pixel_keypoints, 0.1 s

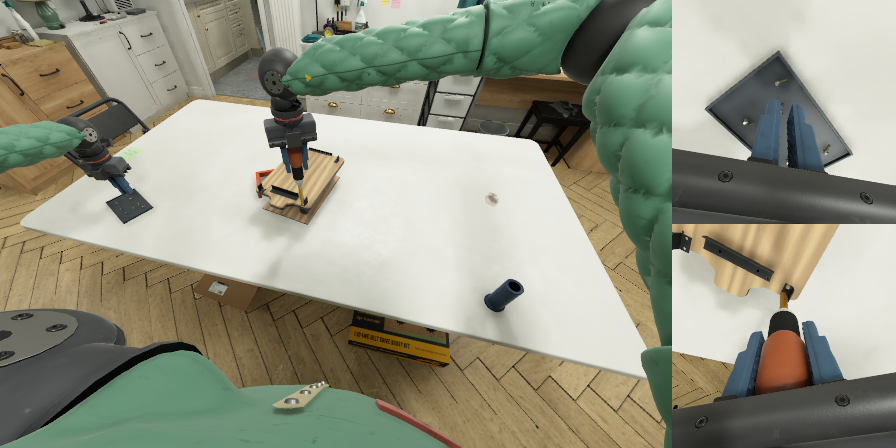R -101 -150 626, 2 66 75, 96 -22 17, 34. L -725 -118 838, 0 65 76, 100 -1 1, 9. Camera 605, 0 -65 -76

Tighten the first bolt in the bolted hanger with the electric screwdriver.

R453342494456412500463409490 L265404500297448500285448500
